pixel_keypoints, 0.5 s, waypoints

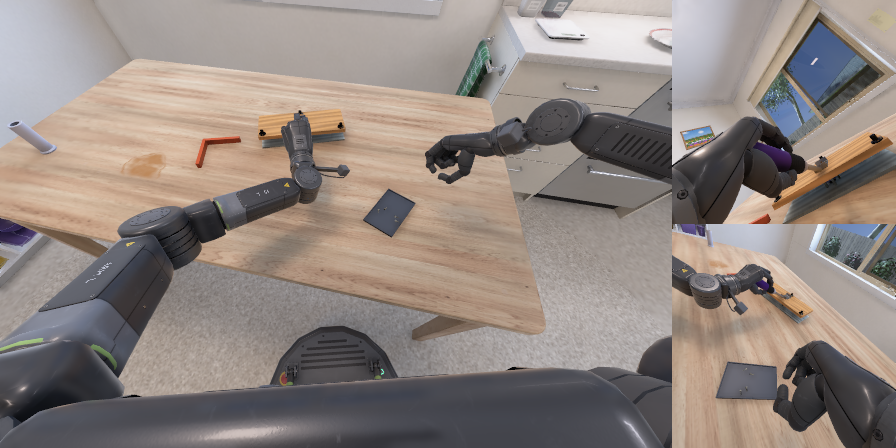R 240 -114 548, -28 63 72, -54 -73 43, 2, tips 17 35 106, 18 59 107, 6 43 74, -10 40 66, -22 39 60. L -102 -276 679, -18 -45 87, 7 88 47, 23, tips 15 -26 124, 24 -63 125, 6 -63 125, -10 -43 56, -22 -42 51. Base. Head -3 53. Camera 557, 0 -53 -85

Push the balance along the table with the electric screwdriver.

R632360499600431503595425497t500500500i500500500m500500500r500500499l500500500 L468368501466368495464353505t502474491i498510497m500508497r500500500l500500500 B500500500
